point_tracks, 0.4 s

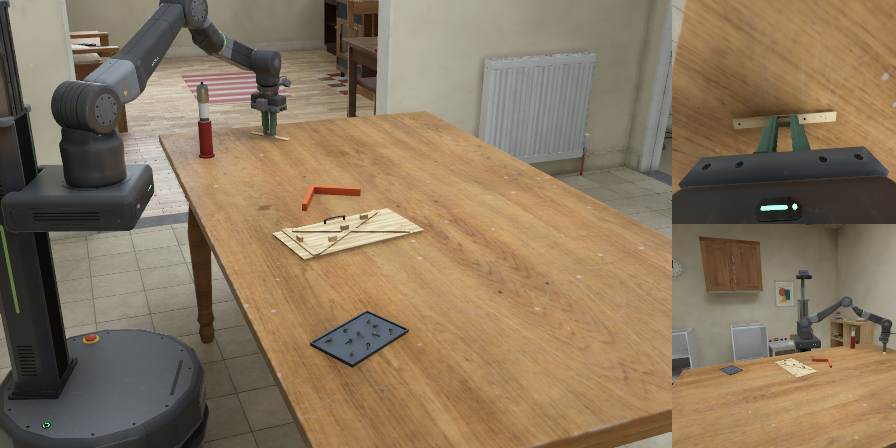R -215 -300 2329, 0 92 40, 84 22 -50, 17. Base. Camera 1420, 0 -92 -39
0: (267.4, 93.8, 2.281)
1: (264.2, 129.5, 2.338)
2: (273.2, 131.3, 2.320)
base: (0.000, 0.000, 0.000)

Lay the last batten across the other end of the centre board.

0: (267.2, 81.9, 2.267)
1: (264.9, 118.2, 2.323)
2: (272.3, 119.6, 2.307)
